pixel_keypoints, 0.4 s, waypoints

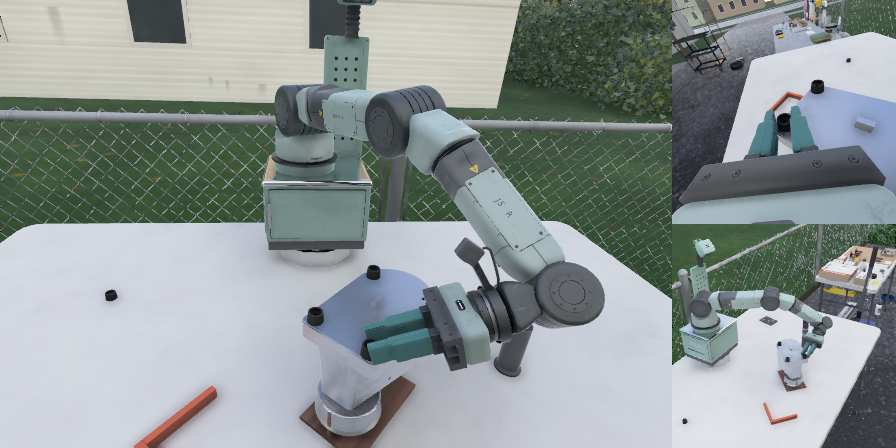R 51 147 470, -96 27 8, -5 -45 89, 22. Camera 551, 4 -89 -45

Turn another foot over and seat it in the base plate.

R635639500544704481537650519
